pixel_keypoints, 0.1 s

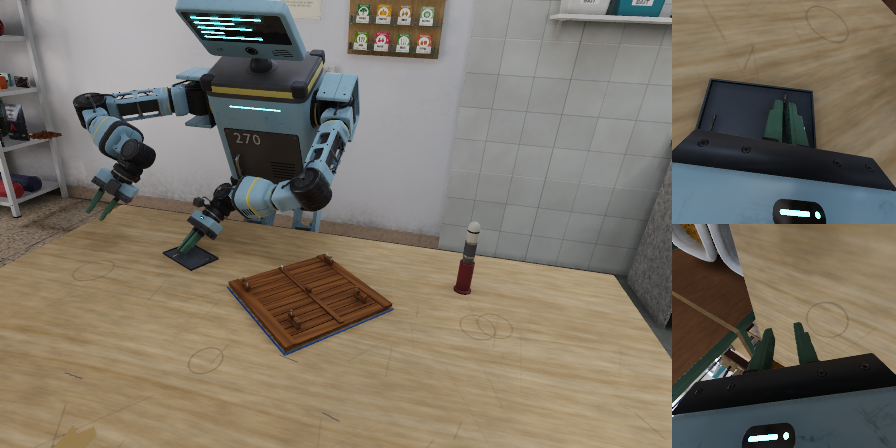R -689 -32 1242, -58 81 0, 78 55 30, 28. L -463 76 1312, -59 77 -25, -69 -33 64, 6. Base. Camera 646, 4 -91 -41

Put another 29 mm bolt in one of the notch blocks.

L374490499347533497349536502 B500500500
